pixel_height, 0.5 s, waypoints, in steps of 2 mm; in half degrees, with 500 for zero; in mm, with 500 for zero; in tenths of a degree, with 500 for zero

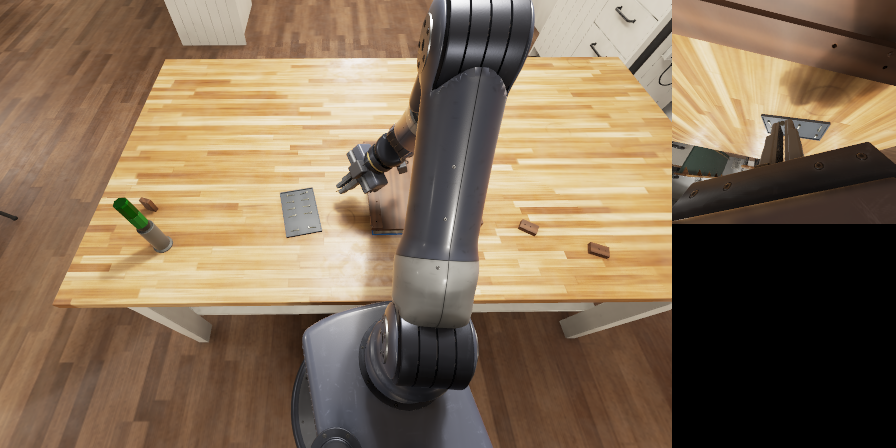R 18 654 505, -60 80 3, 39 32 -86, 6. Base. Camera 1480, 0 86 51, 100 0 0

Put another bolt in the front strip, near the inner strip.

R387165413542468462494
